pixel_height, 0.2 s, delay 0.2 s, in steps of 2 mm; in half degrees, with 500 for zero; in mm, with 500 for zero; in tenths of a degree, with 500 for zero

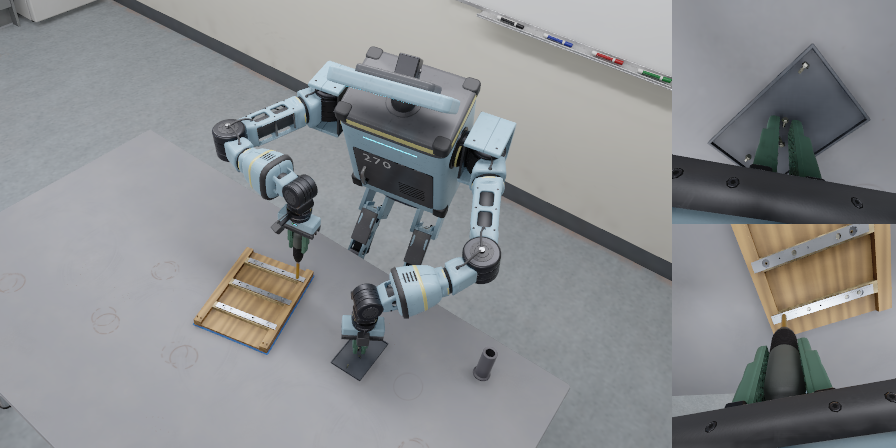R -20 1282 1212, 0 100 1, -88 0 47, 31. L 162 1435 978, 0 100 0, 100 0 0, 12. Base. Camera 2212, 5 70 71, 100 -7 0

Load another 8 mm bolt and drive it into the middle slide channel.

R297245465500500500469 L358348388 B500500500
